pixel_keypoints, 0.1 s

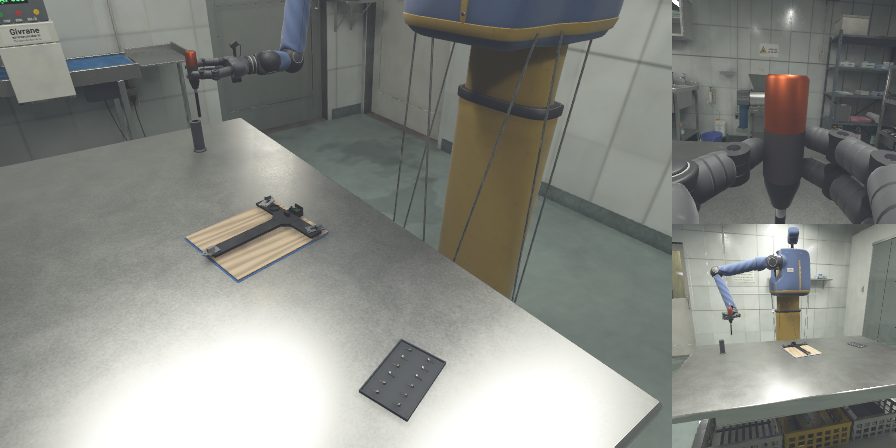R -456 -488 1451, -85 29 -44, -52 -46 72, 29, tips 0 -27 176, 15 24 178, -15 25 178. Base. Camera 669, 0 -84 -54

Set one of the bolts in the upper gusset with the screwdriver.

R394265497361274501358271494t500519493i500484495m500483494 B501533500
